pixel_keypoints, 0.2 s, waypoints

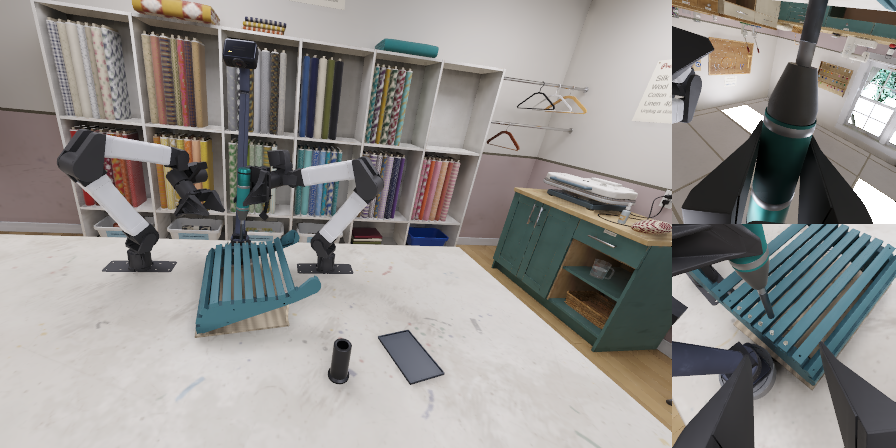R -387 -43 961, 62 78 -10, -41 21 -89, 62. L -289 -67 920, -53 30 -80, 84 29 -45, 37. Camera 556, 11 -92 -37

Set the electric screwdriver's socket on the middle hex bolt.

R357436500385476488371481513 L433453500411468502400463498
